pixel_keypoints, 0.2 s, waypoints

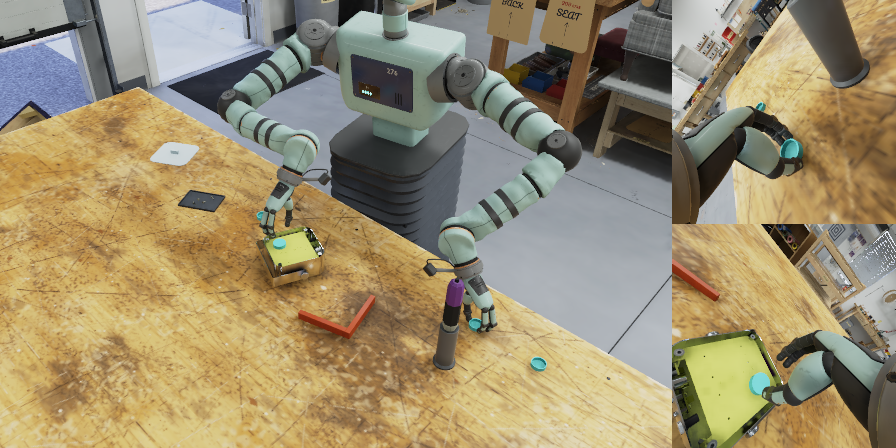R -139 9 1493, 0 80 60, -68 44 -59, 39, tips 13 13 104, 20 66 106, 6 65 105. L 314 222 1369, 2 80 60, -59 -48 65, 26, tips 13 -20 104, 20 -58 105, 6 -60 105. Base. Camera 1026, 0 -79 -61

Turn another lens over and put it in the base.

R440443500453495501433513499t500500500i500501500m500501500 L644586500632640497643651504t501488498i499505499m500506498 B500500500
